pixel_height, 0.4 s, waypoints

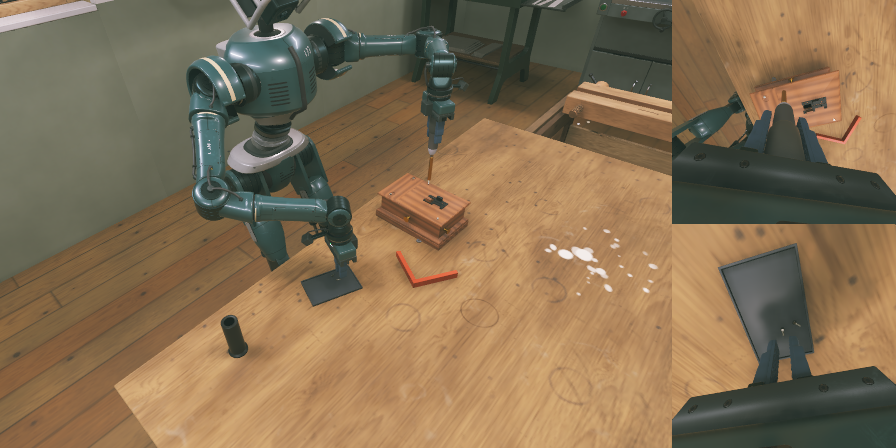R -25 865 824, 0 100 0, -39 0 92, 16. L 262 632 1136, 0 100 0, 29 0 -96, 35. Base. Camera 905, -3 65 76, 100 5 0

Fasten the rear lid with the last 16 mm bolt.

R340269040 L433136268500500500465 B500500500
